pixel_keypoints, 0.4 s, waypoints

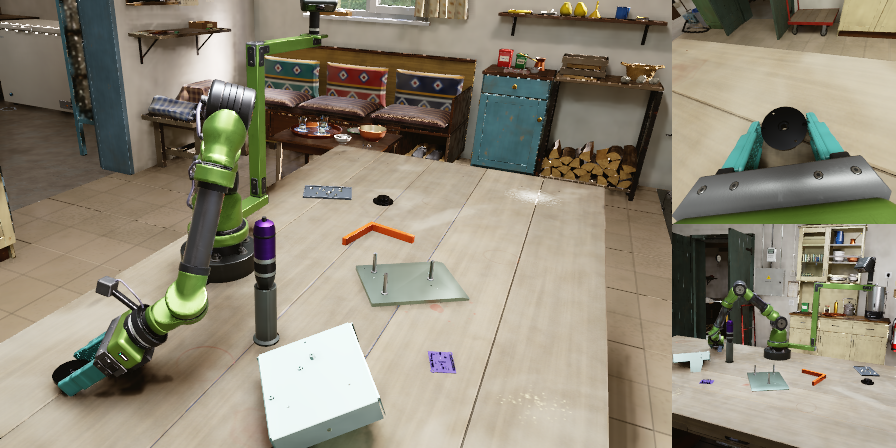R -411 234 865, -84 53 14, -10 -41 90, 61. Camera 1361, 4 -91 -41

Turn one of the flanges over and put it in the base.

R296645480224719481248686483
